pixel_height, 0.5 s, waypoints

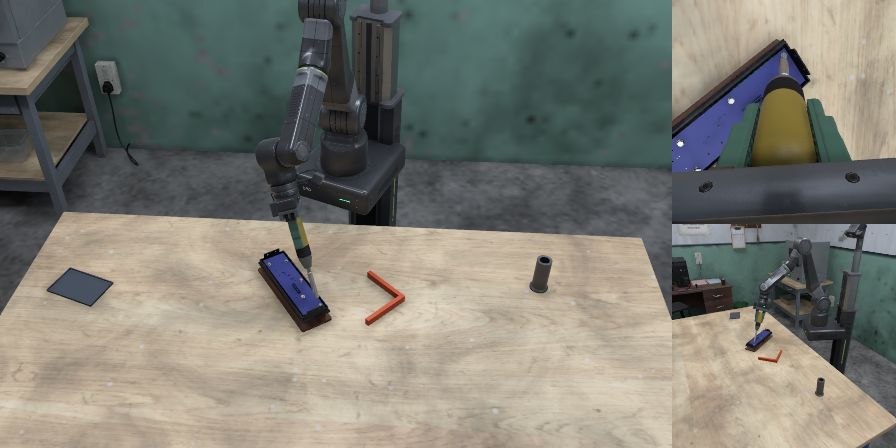R -108 1148 1325, 23 88 -42, -3 -42 -91, 36. Base. Camera 1344, -1 64 77, 100 2 0

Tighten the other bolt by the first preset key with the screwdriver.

R302241221540500523464 B500500500
